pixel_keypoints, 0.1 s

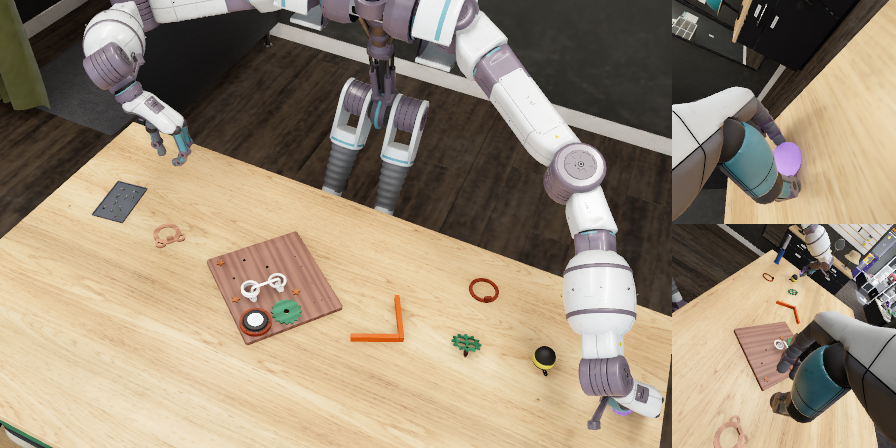R -405 -175 1636, -5 69 72, 90 34 -26, 30, tips 21 33 153, 30 83 154, 6 83 154. L 664 415 1546, 5 29 96, -97 -20 12, 31, tips 21 -22 153, 22 -94 154, 9 -54 85. Base. Camera 2149, 5 -69 -72

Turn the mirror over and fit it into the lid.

Rt500500500 L804762500776763499792768501t501496499i500504500m500500500 B500500500
